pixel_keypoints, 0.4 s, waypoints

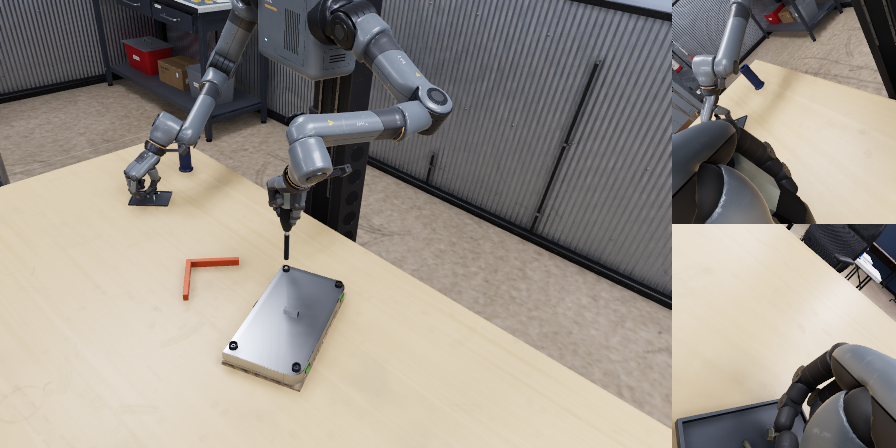R -576 -84 1483, -10 82 56, -67 36 -65, 0, tips 17 38 107, 24 51 109, 6 43 72, -13 40 64. L -108 -21 1132, -9 81 58, 55 52 -65, 24, tips 17 -28 123, 25 -68 124, 6 -70 124, -14 -43 57. Base. Camera 848, 9 -81 -57

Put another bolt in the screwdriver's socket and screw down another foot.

R304396493311449493305452493t501502498i500497499m500500497r500501497 L454416500455489504450480495t504466485i500517494m500519492r500500500 B500500500
